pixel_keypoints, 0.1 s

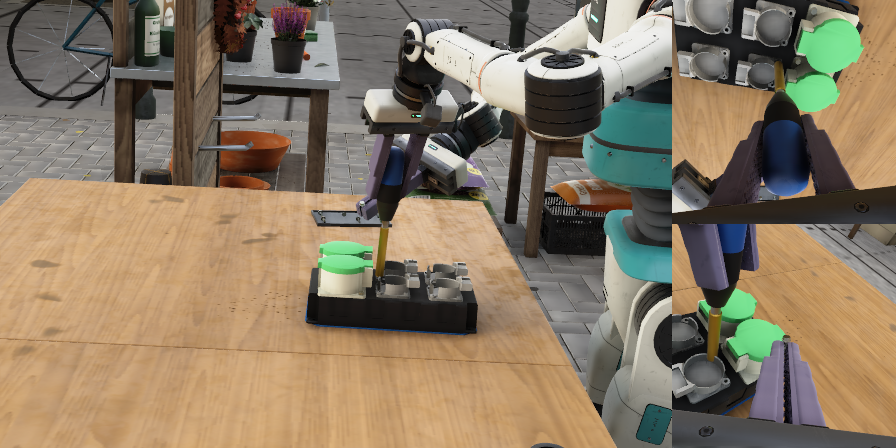R 49 -25 1786, -74 55 -38, -65 -46 61, 3. L 77 -54 1697, -20 76 62, -93 4 -35, 36. Base. Camera 1363, 6 -96 -27

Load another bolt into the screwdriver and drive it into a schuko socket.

R572405488531479486522474484 L568348500544446503556445496 B500500500
